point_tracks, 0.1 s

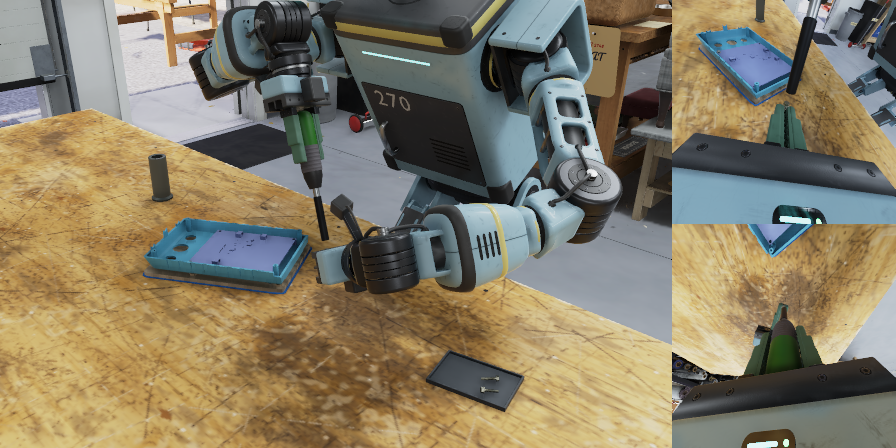R -44 -110 1043, 19 98 6, 60 -16 78, 34. L -10 55 1044, -38 2 93, 91 -19 37, 3. Base. Camera 597, -1 -90 -44
0: (292.6, 78.3, 1.036)
1: (296.4, 154.7, 1.022)
2: (317.7, 152.1, 1.064)
10: (360.1, 259.8, 0.933)
11: (335.5, 256.2, 1.048)
12: (322.4, 259.2, 1.040)
base: (0.000, 0.000, 0.000)

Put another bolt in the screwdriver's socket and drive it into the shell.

0: (293.2, 84.4, 1.037)
1: (299.0, 160.6, 1.027)
2: (316.3, 158.3, 1.061)
10: (360.2, 259.8, 0.933)
11: (334.8, 256.3, 1.048)
12: (323.2, 259.0, 1.040)
